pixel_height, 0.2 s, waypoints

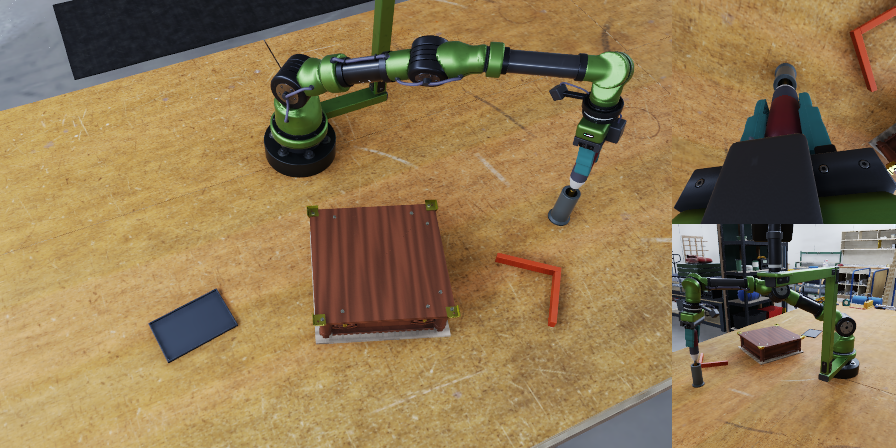R 506 910 805, 12 99 -8, -57 0 -82, 33. Camera 1097, 1 81 58, 100 -1 0

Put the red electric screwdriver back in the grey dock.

R585164177501500501490
